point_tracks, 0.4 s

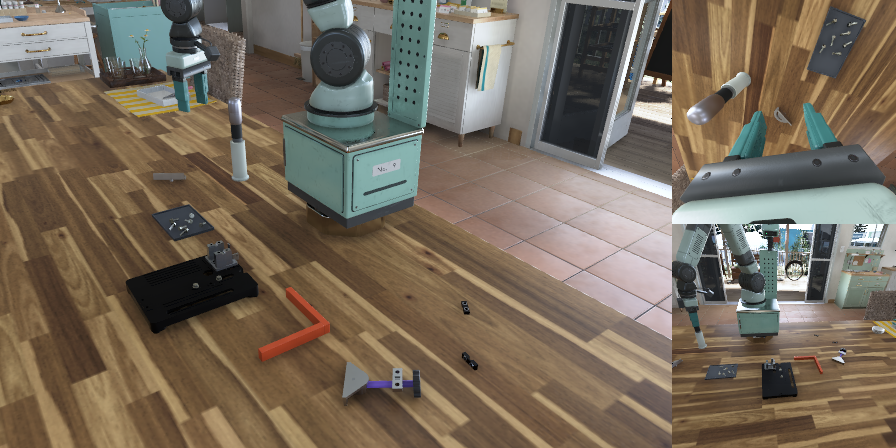R -340 -290 1299, -3 84 54, -47 46 -75, 54. Camera 613, 1 -88 -47
0: (186.3, 50.2, 1.235)
1: (202.3, 96.8, 1.327)
2: (181.6, 105.9, 1.271)

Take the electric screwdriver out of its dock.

0: (214.8, 37.2, 1.311)
1: (230.0, 83.5, 1.397)
2: (209.0, 90.2, 1.344)
